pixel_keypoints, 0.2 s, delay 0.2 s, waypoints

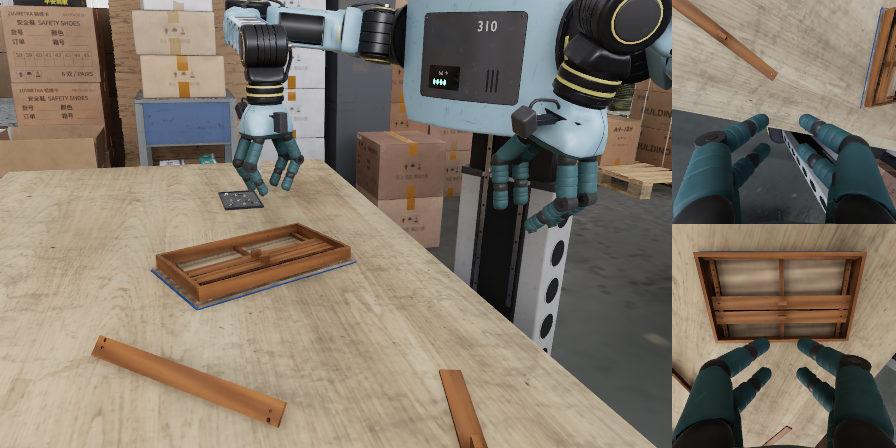R -114 -70 944, 0 94 33, 78 -21 59, 28, tips 19 -22 131, 19 22 131, -19 22 131, -19 -22 131. L 220 -19 638, -21 82 53, -55 -55 63, 30, tips 19 23 131, 19 -23 131, -19 -23 131, -19 23 131. Base. Camera 411, 2 -95 -32

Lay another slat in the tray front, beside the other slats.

R429331500421440502443434499i500501499m500500500r500500500 L780254395732432370783447359t500500500m500500500r500500500 B500501501
